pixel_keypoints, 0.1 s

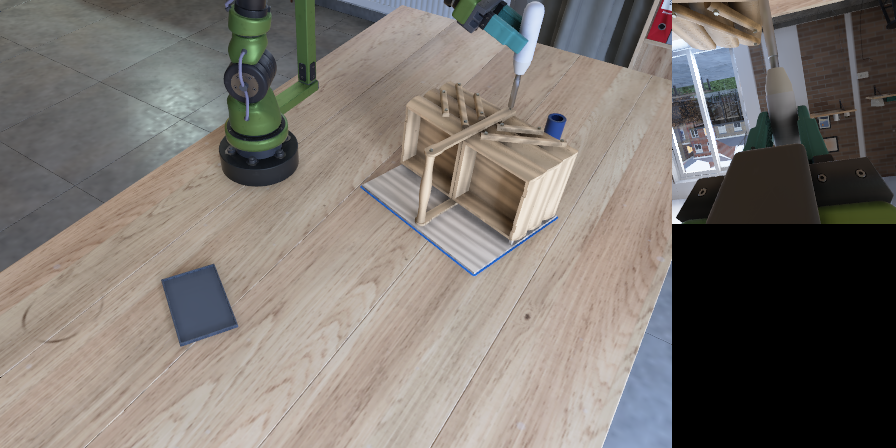R 327 -324 997, 75 66 -11, 58 -56 59, 33. Camera 1533, 1 -72 -69

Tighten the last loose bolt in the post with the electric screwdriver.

R632164502681229512686224492
